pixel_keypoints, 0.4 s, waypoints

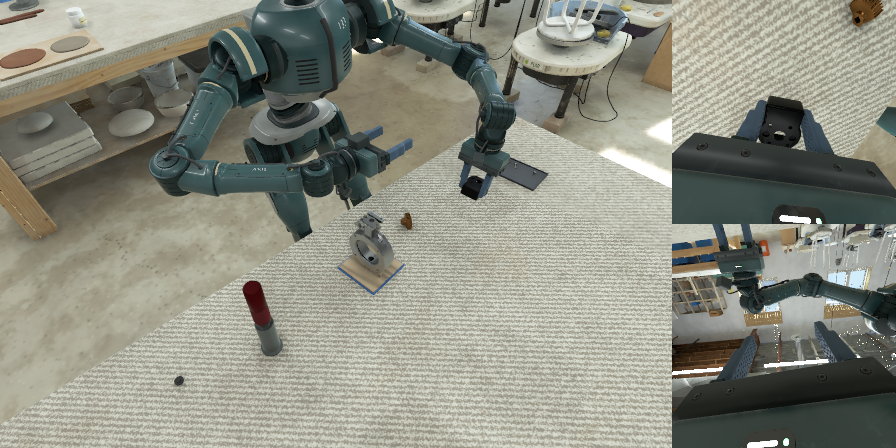R 124 -191 916, 77 -48 42, -62 -45 64, 82. L 364 -97 1100, -6 74 67, -71 -50 49, 49. Base. Camera 836, -5 -68 -73

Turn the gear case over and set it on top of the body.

R522404516578380512546361515 L655355477621413445642429464 B500500500
